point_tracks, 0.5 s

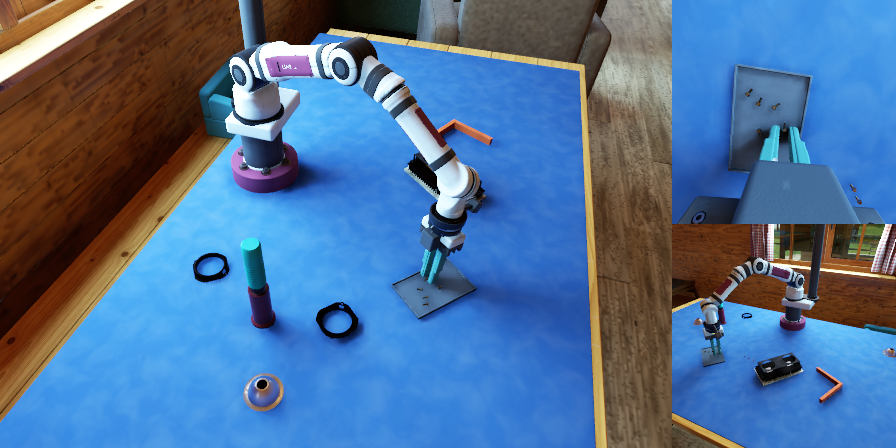R 194 104 1024, -8 74 67, -55 -60 59, 12. Camera 814, 0 -71 -71
0: (441.5, 231.4, 0.944)
1: (433.6, 278.4, 1.015)
2: (423.5, 268.3, 1.034)

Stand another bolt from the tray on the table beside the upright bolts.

0: (441.2, 231.6, 0.946)
1: (431.5, 276.6, 1.020)
2: (425.2, 270.3, 1.032)
